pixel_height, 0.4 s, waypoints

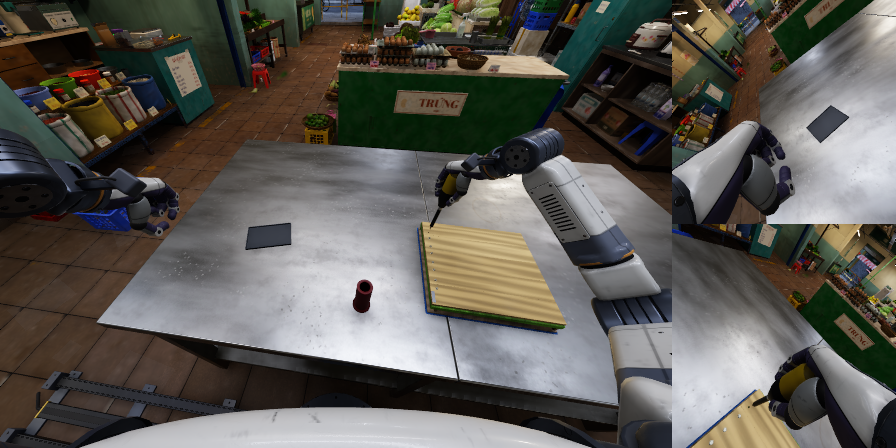R 303 409 473, -7 100 -1, -26 -1 97, 27, tips 16 24 124, 25 65 125, 6 67 125, -10 43 56, -22 42 51. L -331 333 299, 0 100 0, 0 0 -100, 3, tips 17 -34 106, 18 -60 107, 7 -44 75, -10 -40 66, -22 -40 59. Base. Head 0 48. Camera 600, 0 74 67, 100 0 0

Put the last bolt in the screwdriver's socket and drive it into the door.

R444196192501500500485t502529490i497489496m499486494r500500500l501499501 L169224267500500500499t500500500i500500500m500500500r500500500l500500500 B500500500
